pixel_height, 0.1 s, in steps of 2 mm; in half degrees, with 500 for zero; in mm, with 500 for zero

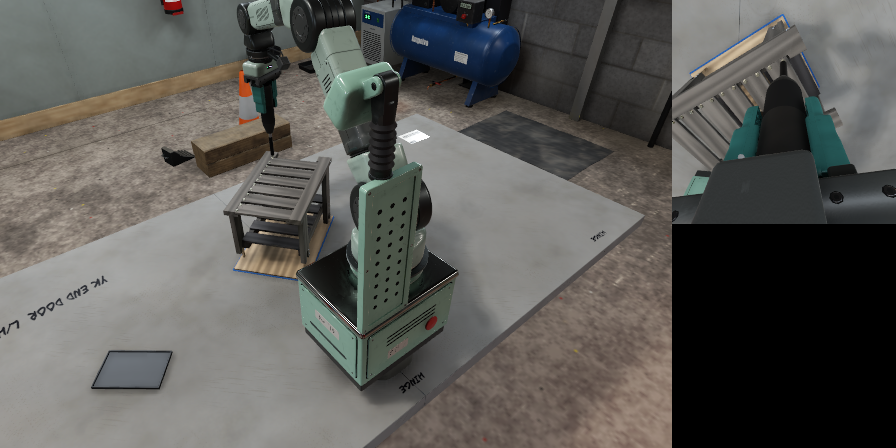R -197 513 1188, 1 100 0, 53 0 85, 37. Camera 1644, -1 61 79, 100 2 0

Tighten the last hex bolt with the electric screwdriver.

R266105564500500500490
